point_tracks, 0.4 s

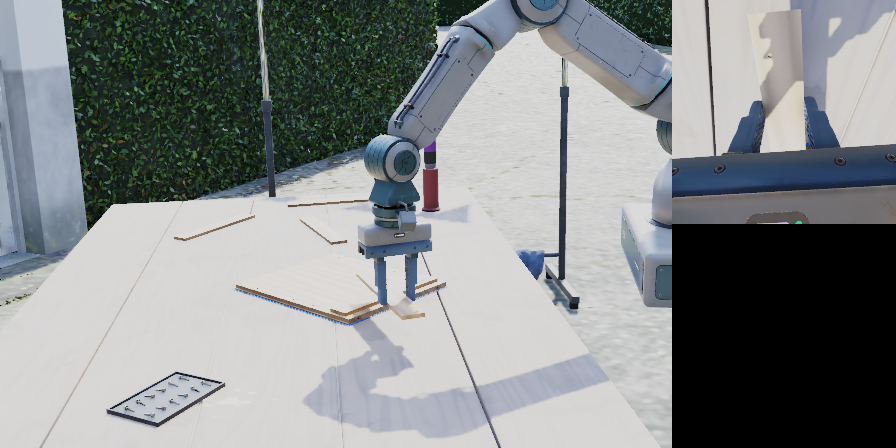R 98 115 1536, 5 97 25, -96 11 -25, 37. Base. Camera 574, -4 -97 -25
0: (393.2, 222.3, 1.506)
1: (412.1, 291.9, 1.543)
2: (378.8, 296.3, 1.529)
base: (0.000, 0.000, 0.000)

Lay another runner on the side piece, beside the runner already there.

0: (377.6, 214.5, 1.560)
1: (393.7, 283.4, 1.589)
2: (365.8, 284.1, 1.591)
